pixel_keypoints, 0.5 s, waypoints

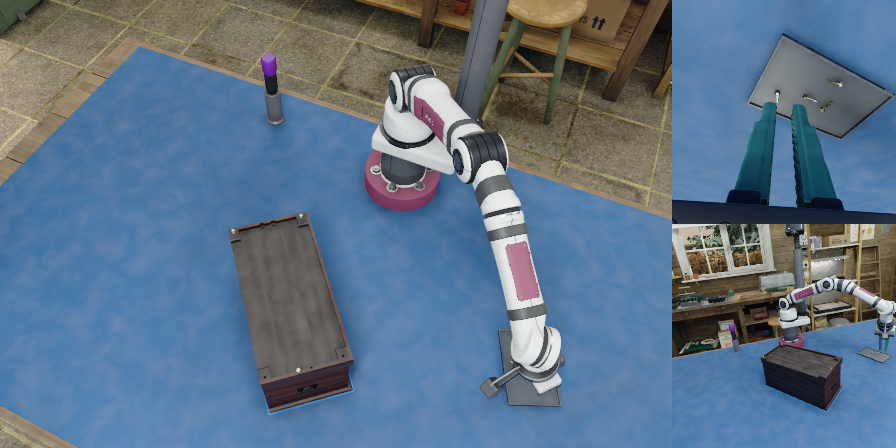R 352 274 1024, 30 43 85, -36 -77 52, 13. Camera 1068, 0 -57 -82

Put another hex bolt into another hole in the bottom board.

R706720530711754528700729527
